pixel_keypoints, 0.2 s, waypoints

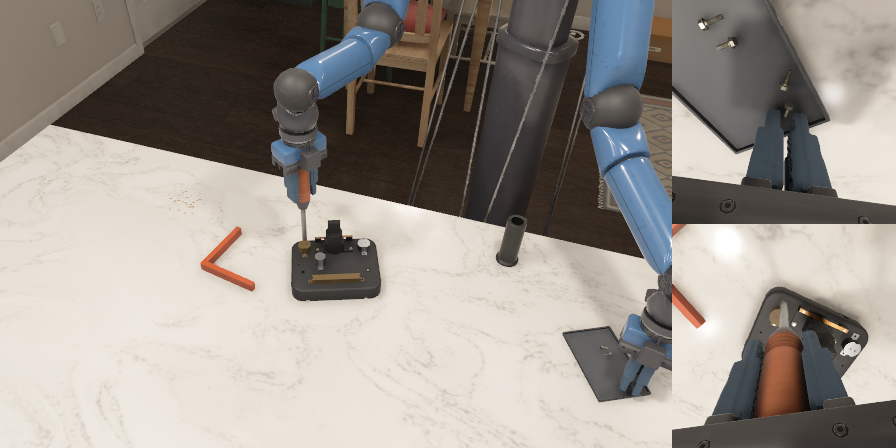R -68 -66 1159, 0 74 67, 78 -42 46, 32. L 515 278 1017, -11 84 52, 86 34 -37, 9. Base. Camera 1674, 0 -74 -68

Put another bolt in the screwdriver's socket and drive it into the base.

R462373500461452506469445493 L818660502802743500782730502 B500500500
